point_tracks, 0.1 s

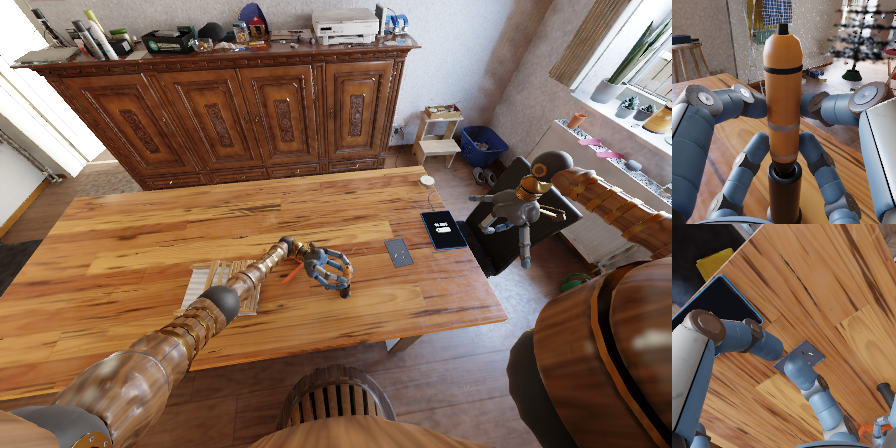R 554 24 832, 1 61 79, -97 19 -13, 9, tips 0 -15 163, 146 0 158, 0 14 163, -146 0 158. L 37 204 904, 85 41 -32, -37 4 -93, 40, tips 0 30 177, 30 -1 177, 1 -29 177, -29 1 177. Base. Camera 990, 0 -61 -79
0: (512.5, 207.5, 0.737)
1: (496.0, 229.2, 0.834)
2: (488.7, 230.8, 0.830)
3: (0.000, -0.015, 0.163)
4: (0.146, 0.000, 0.158)
5: (0.000, 0.014, 0.163)
6: (-0.146, 0.000, 0.158)
10: (318.5, 262.0, 0.943)
11: (341.9, 278.5, 0.876)
12: (347.1, 274.6, 0.932)
13: (0.000, 0.030, 0.177)
14: (0.030, -0.001, 0.177)
15: (0.001, -0.029, 0.177)
16: (-0.029, 0.001, 0.177)
base: (0.000, 0.000, 0.000)

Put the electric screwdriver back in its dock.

0: (512.4, 207.5, 0.736)
1: (496.0, 229.2, 0.834)
2: (488.7, 230.8, 0.830)
10: (318.5, 262.4, 0.946)
11: (342.5, 278.4, 0.887)
12: (346.4, 275.5, 0.928)
13: (0.002, 0.017, 0.171)
14: (0.010, 0.012, 0.167)
15: (-0.012, -0.011, 0.167)
16: (-0.013, -0.012, 0.169)
